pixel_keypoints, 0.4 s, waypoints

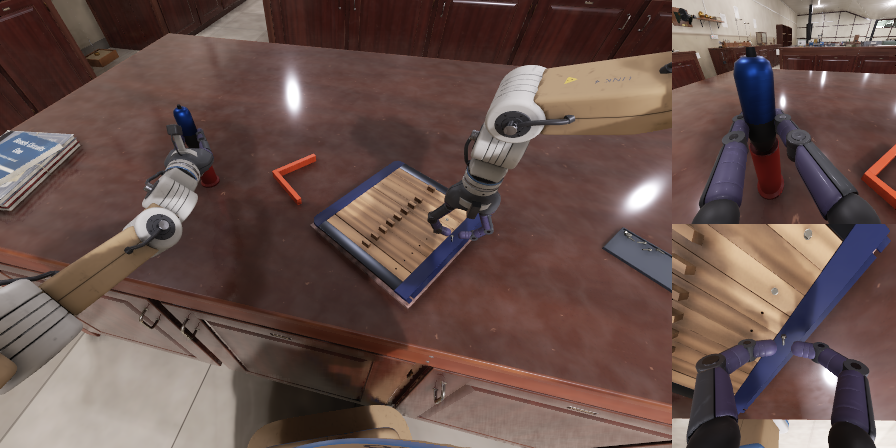R 250 26 637, 0 64 77, 97 20 -16, 15, tips 0 -16 130, 0 15 130. L -309 -208 692, -8 -70 70, 100 -8 4, 21, tips 0 -9 150, 0 -46 156. Base. Head -8 50. Camera 544, 0 -64 -77

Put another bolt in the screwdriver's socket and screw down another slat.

R633463513607519510621523512t500499500i500500500 L353408500372364499361366500t503447452i497572483 E500500
